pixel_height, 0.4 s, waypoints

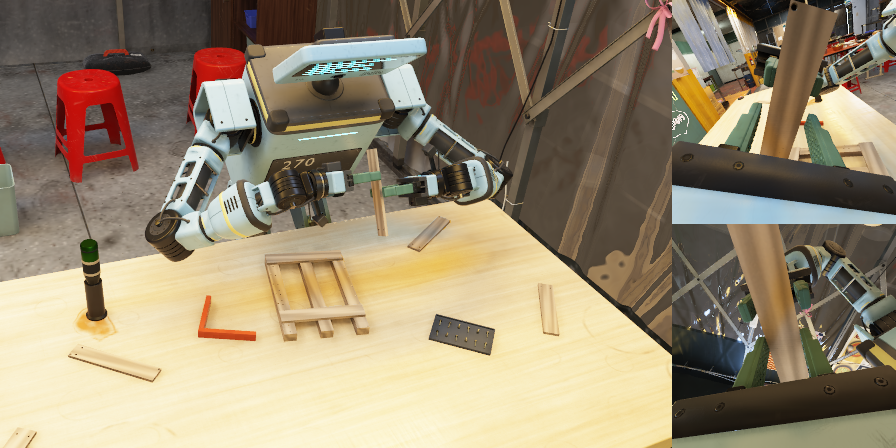R 151 815 1495, 91 0 42, -37 50 78, 38. L 180 850 1485, -91 0 -42, -37 50 78, 52. Base. Camera 1150, 5 54 84, 100 -9 0

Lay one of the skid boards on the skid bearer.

R361194299495503535462 L399197284511500477506 B500500500
